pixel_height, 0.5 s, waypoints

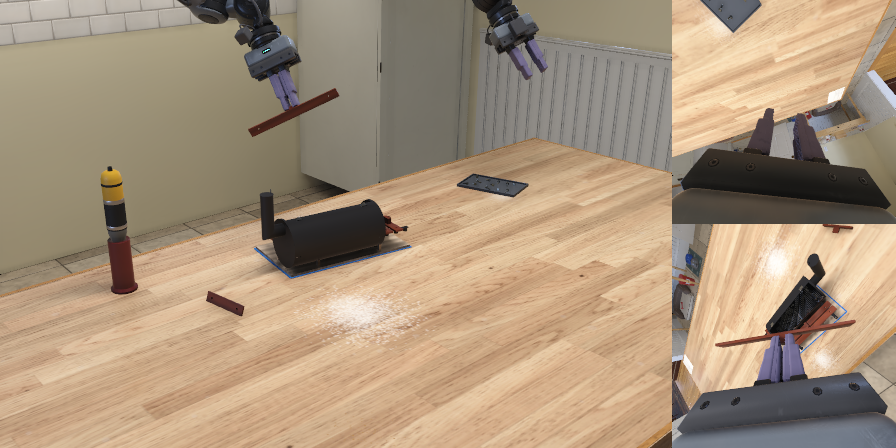R -91 360 1502, 36 82 -44, -90 43 6, 7. L 451 357 1795, 45 77 -46, 89 -36 28, 30. Base. Camera 647, 0 38 93, 100 1 0

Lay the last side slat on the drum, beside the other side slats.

R289103287500500500493 L533069290500500500500 B491522500
